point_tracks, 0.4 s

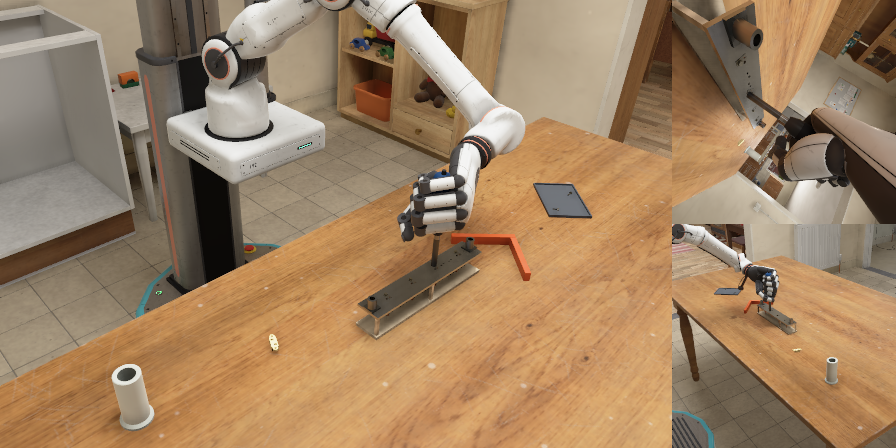R 93 -10 1035, -96 26 -9, 24 67 -70, 0, tips 49 92 146, 29 59 91, 8 55 93, -14 51 86, -31 49 81. Base. Camera 717, 1 -84 -55
0: (454.4, 199.1, 1.046)
1: (387.0, 213.2, 1.042)
2: (390.6, 220.8, 1.028)
3: (0.049, 0.092, 0.146)
4: (0.029, 0.059, 0.091)
5: (0.008, 0.055, 0.093)
6: (-0.014, 0.051, 0.086)
7: (-0.031, 0.049, 0.081)
base: (0.000, 0.000, 0.000)

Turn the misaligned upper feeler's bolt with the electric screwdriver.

0: (454.4, 199.4, 1.048)
1: (387.7, 214.2, 1.041)
2: (391.6, 221.8, 1.027)
3: (0.049, 0.093, 0.145)
4: (0.030, 0.066, 0.083)
5: (0.008, 0.064, 0.085)
6: (-0.015, 0.061, 0.077)
7: (-0.032, 0.056, 0.073)
